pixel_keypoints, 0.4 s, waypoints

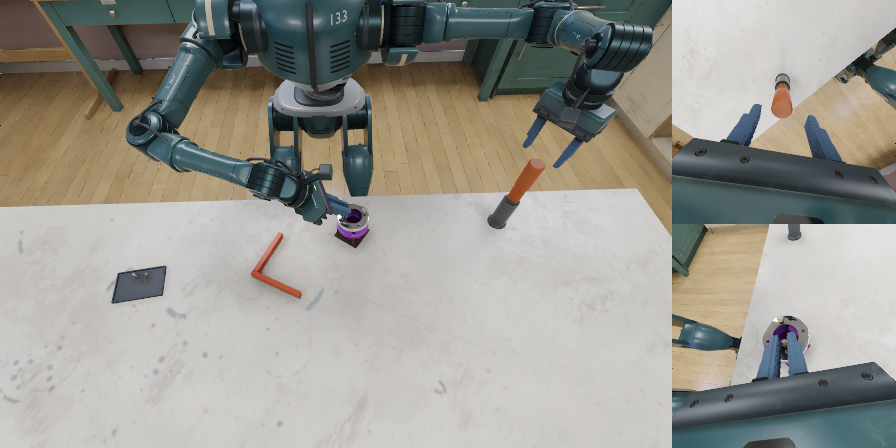R 17 -36 754, 71 22 67, 30 77 -56, 11. L 425 -148 660, 1 56 83, -59 -67 45, 61. Base. Camera 724, -1 -56 -83

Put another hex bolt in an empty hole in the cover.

R484469499521484495524494503 L742313500
